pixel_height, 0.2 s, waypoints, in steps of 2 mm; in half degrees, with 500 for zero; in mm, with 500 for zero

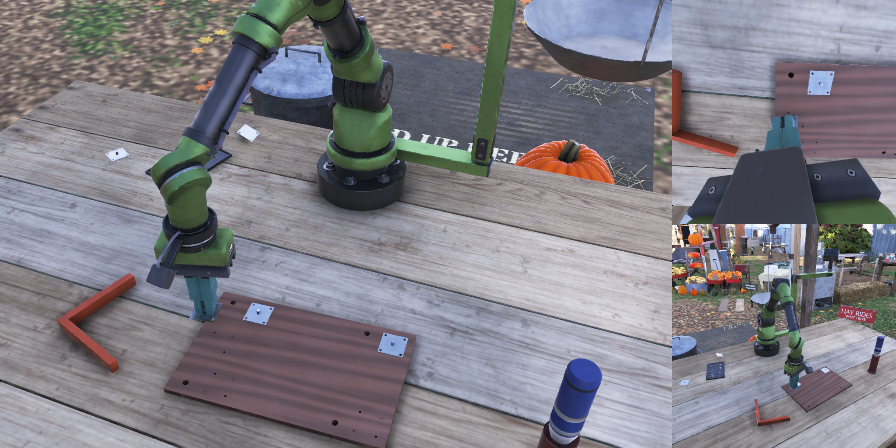R -194 675 646, 0 100 0, 100 0 -9, 4. Camera 1502, -1 64 77, 100 1 0

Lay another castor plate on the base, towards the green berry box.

R216315407499511500496
